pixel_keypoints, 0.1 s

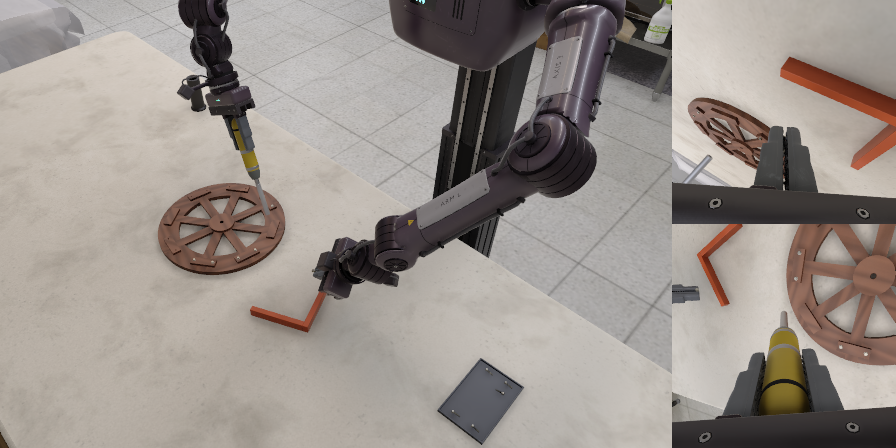R -201 -175 1224, 26 89 37, -67 -12 74, 29. L -32 102 1170, -45 17 87, -31 89 -33, 2. Base. Camera 1739, -1 -71 -70

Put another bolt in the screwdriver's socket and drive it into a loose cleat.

R394305470413389479408388461 L493554525462560522466553521 B500500500
